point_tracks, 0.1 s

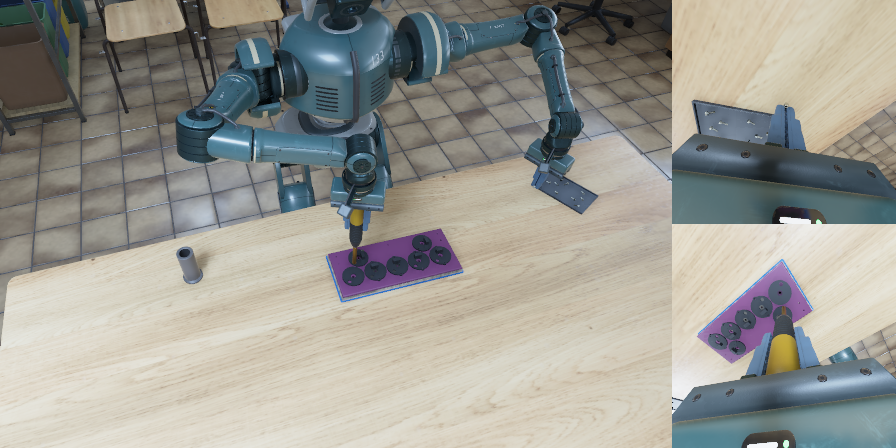R 46 -1 1114, 0 64 77, -99 -10 7, 30. L 559 -114 1386, -1 61 79, -70 -57 43, 2. Base. Camera 1031, 1 -64 -77
0: (357.7, 185.2, 1.022)
1: (366.6, 223.7, 1.112)
2: (344.5, 221.6, 1.116)
10: (551.6, 150.7, 1.291)
11: (532.9, 179.8, 1.391)
12: (539.7, 183.9, 1.381)
base: (0.000, 0.000, 0.000)

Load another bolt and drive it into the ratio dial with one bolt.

0: (357.4, 187.1, 1.026)
1: (359.8, 224.7, 1.117)
2: (351.0, 223.8, 1.119)
10: (545.4, 155.1, 1.273)
11: (524.0, 186.6, 1.366)
12: (530.2, 190.7, 1.358)
